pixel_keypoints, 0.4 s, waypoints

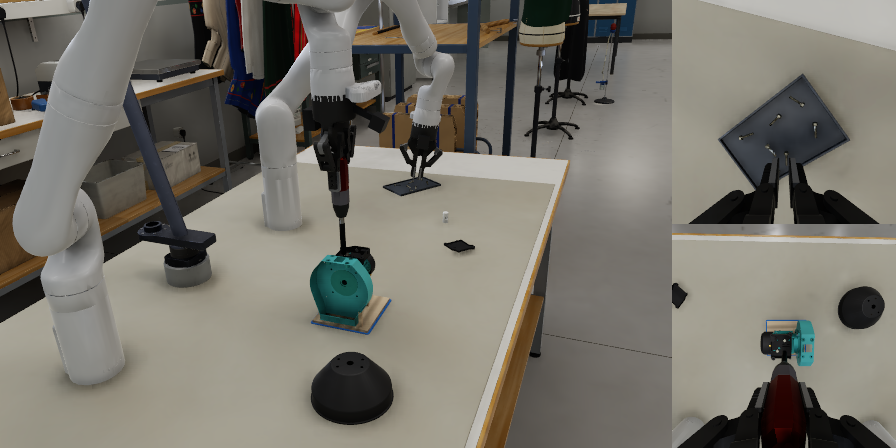R 4 -88 1036, 6 92 39, -40 38 -83, 30. L 242 -159 1724, -10 91 41, 99 14 -7, 10. Camera 605, -6 -92 -39

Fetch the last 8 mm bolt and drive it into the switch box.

R498328501504425489500430513 L586361500585420500575418500
